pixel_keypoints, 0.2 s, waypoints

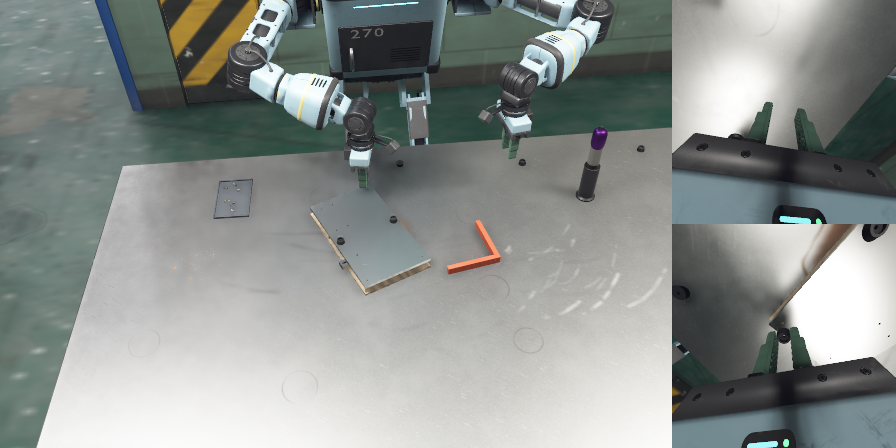R 74 -115 1835, 7 70 71, -16 71 -69, 18. L 445 -193 1787, 7 70 71, -19 -69 70, 32. Base. Camera 1287, -8 -70 -71

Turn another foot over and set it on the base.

R526383501529429500528441503 L676330500 B500500500
